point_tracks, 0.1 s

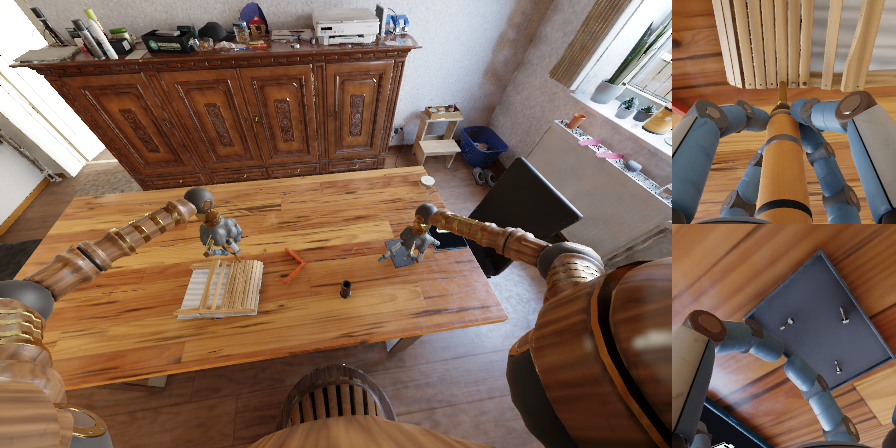R 342 136 1105, 1 61 79, -30 -75 59, 9, tips 0 -14 163, 146 0 158, 0 14 163, -145 0 159. L -424 99 952, -1 61 80, -67 58 -45, 21, tips 0 22 179, 20 -12 177, -11 -19 177, -18 12 177. Base. Camera 990, 0 -61 -79
0: (414.6, 237.7, 1.011)
1: (409.7, 254.7, 1.097)
2: (406.7, 249.6, 1.114)
3: (0.000, -0.014, 0.163)
4: (0.146, 0.000, 0.158)
5: (0.000, 0.014, 0.163)
6: (-0.145, 0.000, 0.159)
10: (218.3, 230.2, 0.857)
11: (225.3, 250.8, 0.943)
12: (234.3, 244.3, 0.962)
13: (0.000, 0.022, 0.179)
14: (0.020, -0.012, 0.177)
15: (-0.011, -0.019, 0.177)
16: (-0.018, 0.012, 0.177)
base: (0.000, 0.000, 0.000)

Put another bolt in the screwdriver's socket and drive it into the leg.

0: (414.7, 237.7, 1.011)
1: (409.7, 254.8, 1.097)
2: (406.7, 249.6, 1.114)
4: (0.146, 0.000, 0.157)
5: (0.000, 0.015, 0.163)
6: (-0.146, 0.000, 0.158)
10: (218.2, 230.2, 0.857)
11: (227.0, 249.7, 0.946)
12: (232.8, 245.5, 0.958)
13: (0.001, 0.010, 0.173)
14: (0.005, -0.008, 0.169)
15: (-0.007, -0.002, 0.167)
16: (-0.004, 0.008, 0.169)
